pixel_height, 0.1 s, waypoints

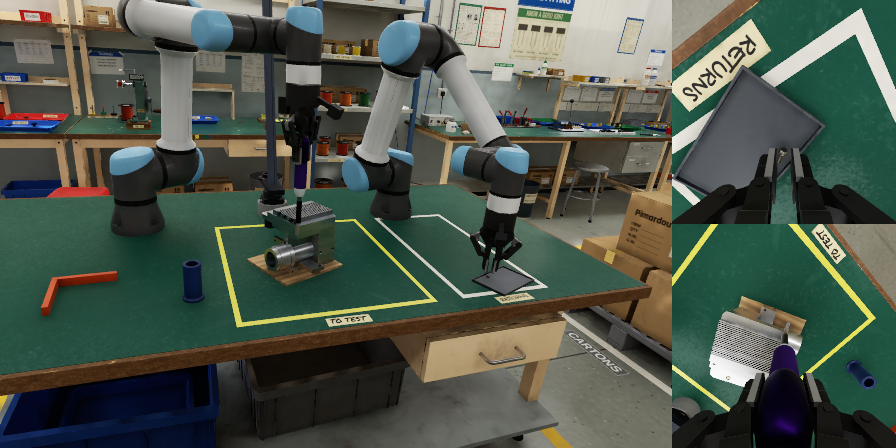R -64 225 1018, 1 100 1, -45 1 -90, 34. L 437 494 1060, 0 100 0, -97 0 25, 12. Camera 544, 2 36 93, 100 -7 0

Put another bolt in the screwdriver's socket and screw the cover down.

R300153315500500499467 L490262051500500500500
